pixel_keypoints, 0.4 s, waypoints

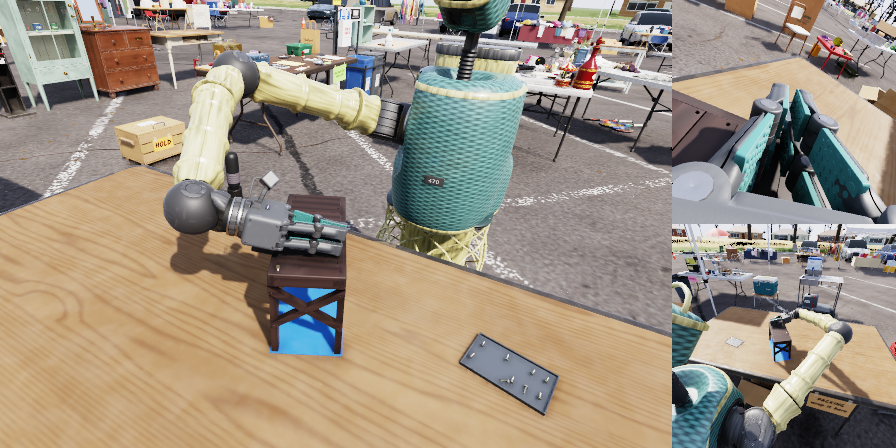R -4 23 616, 96 21 18, 7 44 -90, 6. Base. Camera 564, 5 -85 -53

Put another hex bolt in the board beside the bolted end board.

R427498503496513514497529492
